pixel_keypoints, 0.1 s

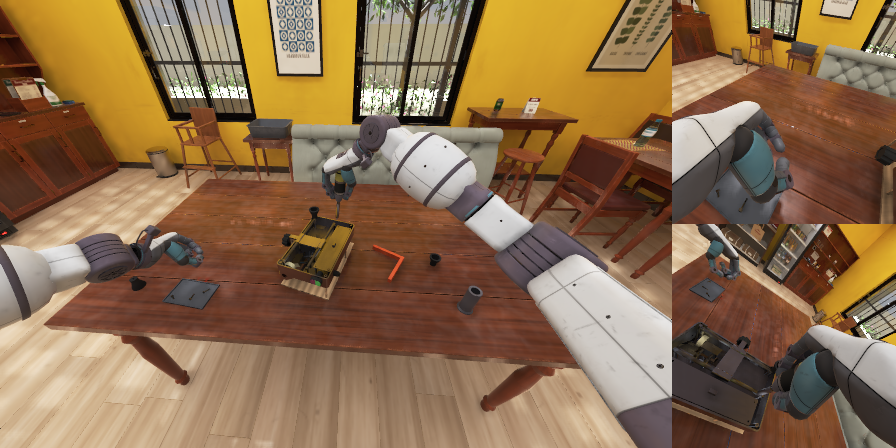R 8 -104 765, 3 69 72, -91 -28 31, 22, tips 21 31 152, 33 74 154, 9 73 154. L -433 106 725, 54 46 71, 55 45 -71, 3, tips 24 -42 133, 27 -75 135, 8 -55 93. Base. Head 0 38. Camera 664, 0 -79 -62

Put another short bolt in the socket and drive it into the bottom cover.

R508410535514458525507456522t503521495i497486495m500496499 L323533485363554504362552493t500500500i500500500m500501499 B500500500 E499501
